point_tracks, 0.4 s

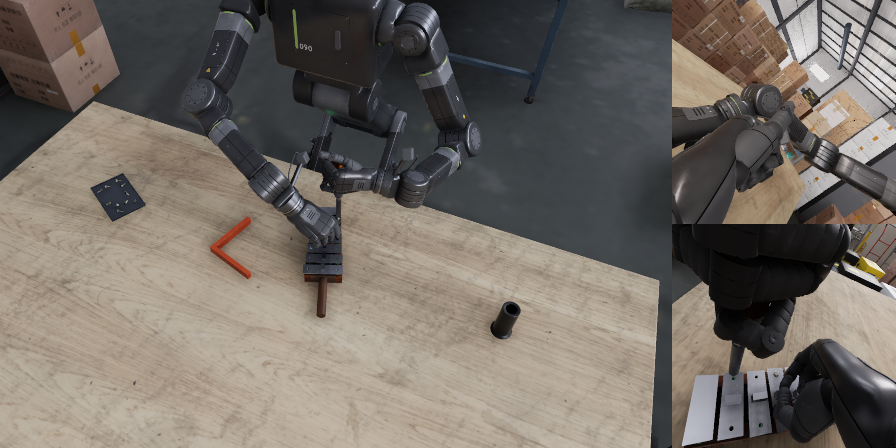R -25 28 1312, 13 45 88, 85 41 -34, 0, tips 17 40 106, 19 50 108, 7 45 64, -10 42 57, -22 42 52. L -30 -166 1244, -66 -63 40, 74 -45 50, 0, tips 66 -95 79, 21 -37 71, 5 -33 66, -11 -32 65, -30 -50 75. Base. Camera 1083, 1 -64 -77
0: (317.0, 211.5, 1.205)
1: (321.5, 232.5, 1.315)
2: (328.4, 235.9, 1.308)
3: (0.017, 0.040, 0.106)
4: (0.019, 0.050, 0.108)
5: (0.007, 0.045, 0.064)
6: (-0.010, 0.042, 0.057)
7: (-0.022, 0.042, 0.052)
10: (357.2, 182.8, 1.196)
11: (325.5, 150.4, 1.249)
12: (319.1, 153.7, 1.239)
13: (0.066, -0.095, 0.079)
14: (0.021, -0.037, 0.071)
15: (0.005, -0.033, 0.066)
16: (-0.011, -0.032, 0.065)
17: (-0.030, -0.050, 0.075)
base: (0.000, 0.000, 0.000)

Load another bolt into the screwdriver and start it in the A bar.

3: (0.018, 0.042, 0.105)
4: (0.020, 0.047, 0.106)
5: (0.007, 0.045, 0.065)
6: (-0.011, 0.042, 0.057)
7: (-0.021, 0.041, 0.052)
10: (356.5, 183.3, 1.197)
11: (324.9, 151.0, 1.250)
12: (318.5, 154.3, 1.240)
13: (0.063, -0.096, 0.079)
14: (0.021, -0.038, 0.068)
15: (0.005, -0.035, 0.063)
16: (-0.011, -0.033, 0.062)
17: (-0.030, -0.050, 0.074)
